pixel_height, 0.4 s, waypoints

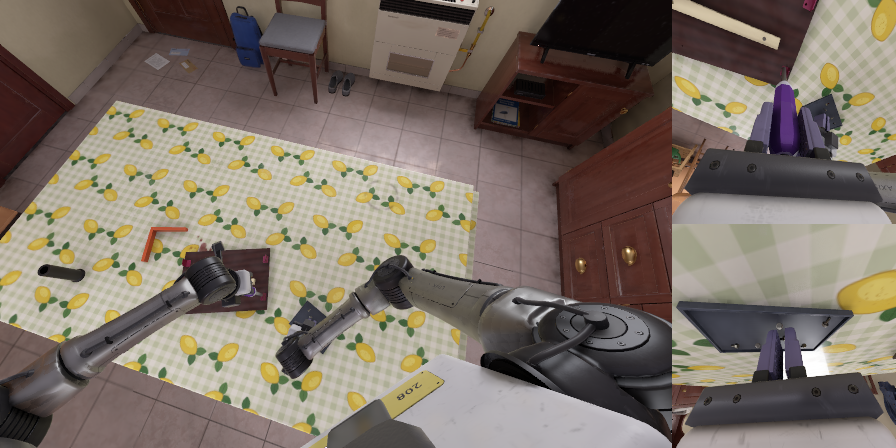R -84 852 -28, 12 92 37, -94 -1 33, 7. L -257 674 72, 0 100 1, 98 0 20, 29. Base. Camera 876, 0 93 36, 100 0 0

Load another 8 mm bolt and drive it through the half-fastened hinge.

R309326021500500500501 L241288199501500500471 B500500500
